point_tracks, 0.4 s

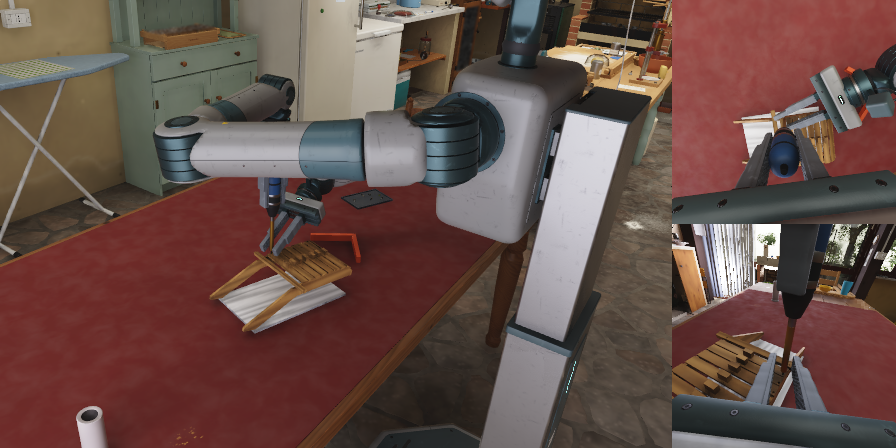R -161 58 1456, -47 70 -53, -87 -27 41, 27. L -151 -58 1401, -7 88 46, 77 -25 59, 36. Camera 1594, 6 -89 -46
0: (294.3, 212.8, 1.520)
1: (277.7, 249.1, 1.447)
2: (262.1, 243.8, 1.466)
10: (272.8, 151.2, 1.346)
11: (281.3, 196.0, 1.418)
12: (261.6, 201.2, 1.385)

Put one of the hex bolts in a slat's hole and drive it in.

10: (272.6, 151.8, 1.346)
11: (274.8, 198.1, 1.408)
12: (267.7, 200.0, 1.396)
